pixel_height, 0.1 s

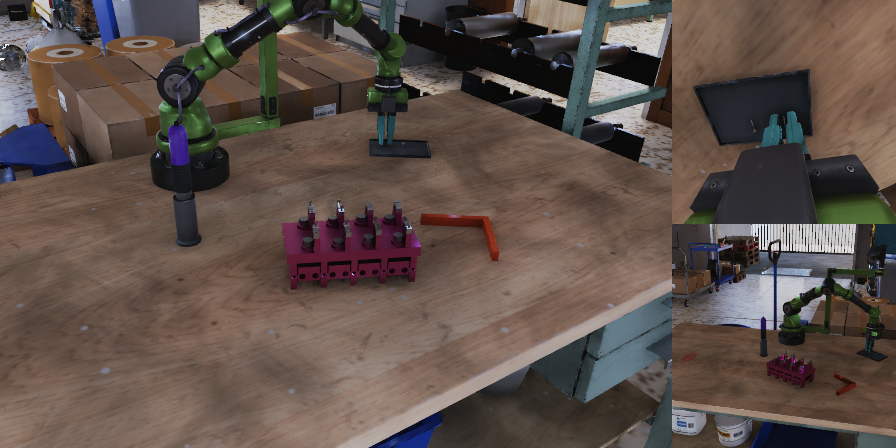R 136 610 1506, 0 100 -9, -100 0 -1, 11. Camera 631, 1 49 87, 100 -2 0

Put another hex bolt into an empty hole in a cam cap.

R384139018500500500500
